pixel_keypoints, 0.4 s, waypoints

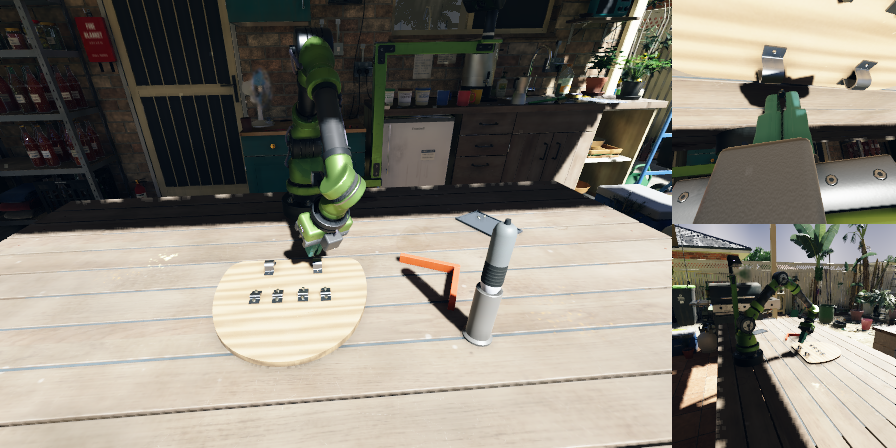R -50 51 667, -28 51 82, -86 24 -44, 6. Camera 422, -2 -88 -47

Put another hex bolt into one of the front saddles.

R459482504474535487465534509
